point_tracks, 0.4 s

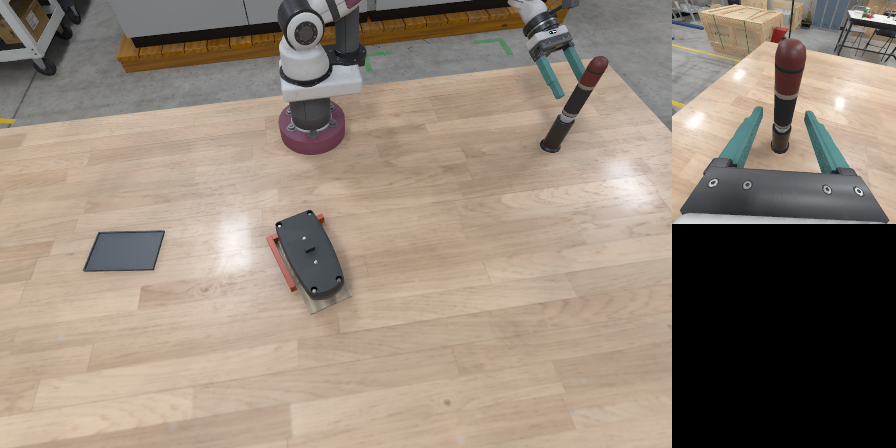R 520 -299 837, 37 92 -12, -92 35 -19, 62. Camera 697, -3 -56 -83
0: (547.1, 40.0, 0.851)
1: (585.6, 82.1, 0.845)
2: (555.9, 92.3, 0.830)

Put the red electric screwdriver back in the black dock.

0: (540.5, 25.1, 0.855)
1: (578.6, 67.0, 0.848)
2: (548.9, 76.9, 0.833)
